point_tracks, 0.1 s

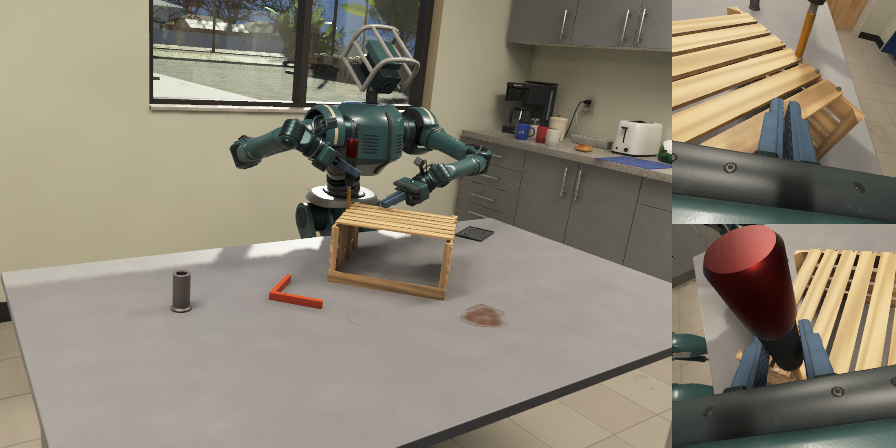R 49 -149 1688, 80 46 39, 27 30 -92, 29. L 147 -61 1765, -82 42 -38, -51 -27 82, 4. Base. Camera 589, 8 -96 -28
0: (317.7, 148.8, 1.642)
1: (349.8, 168.3, 1.711)
2: (355.0, 172.1, 1.666)
10: (416.4, 186.0, 1.811)
11: (382.5, 201.3, 1.775)
12: (387.3, 203.3, 1.756)
base: (0.000, 0.000, 0.000)

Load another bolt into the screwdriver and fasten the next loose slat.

0: (317.7, 149.9, 1.643)
1: (351.1, 170.8, 1.699)
2: (353.2, 172.4, 1.680)
10: (416.0, 186.8, 1.811)
11: (381.9, 202.1, 1.777)
12: (387.2, 204.3, 1.755)
